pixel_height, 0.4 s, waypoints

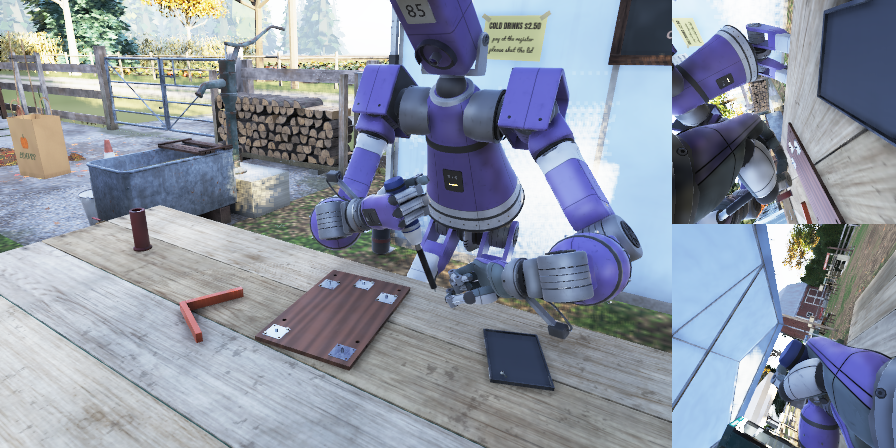R 167 210 751, 91 -41 3, 0 -7 -100, 0, tips 34 65 102, 20 38 68, 5 37 68, -9 33 62. L 192 419 734, -88 46 16, -22 -9 -97, 0, tips 18 -42 106, 19 -53 108, 6 -44 68, -10 -41 60. Base. Camera 498, 0 35 94, 100 0 0

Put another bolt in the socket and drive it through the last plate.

R426192279502506508500t499504498i502507489m501507490r499511492 L445298079500500500503t500509501i499492500m500499504r500501505 B500500500
